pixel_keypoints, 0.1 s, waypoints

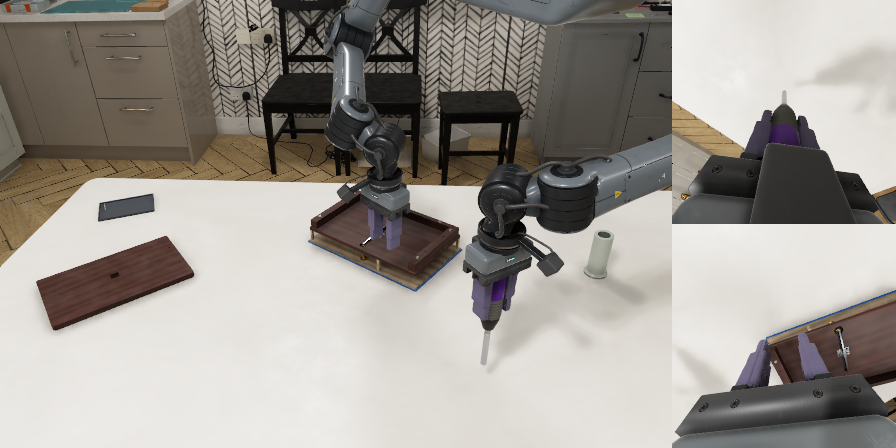R 101 28 1204, 5 84 54, -62 -40 67, 40. L 252 131 946, 4 84 54, 88 -28 37, 35. Base. Camera 812, -5 -84 -54

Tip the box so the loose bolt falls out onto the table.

R547443500557528500538510500 L662529501664612499642626502 B398473568
